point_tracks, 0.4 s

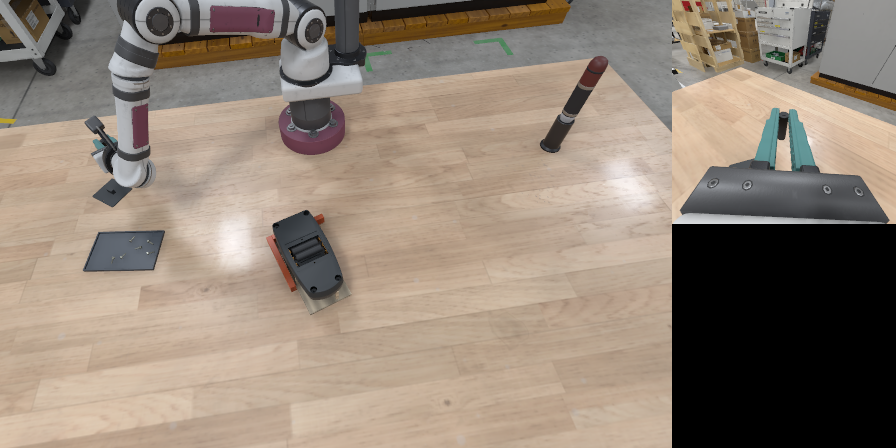R -539 -191 879, -65 -38 66, 73 -54 42, 13. Camera 697, -3 -56 -83
0: (116.2, 154.0, 0.800)
1: (95.0, 143.8, 0.872)
2: (109.1, 137.4, 0.886)

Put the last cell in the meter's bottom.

0: (127.6, 155.6, 0.728)
1: (121.6, 145.1, 0.822)
2: (131.9, 143.7, 0.830)
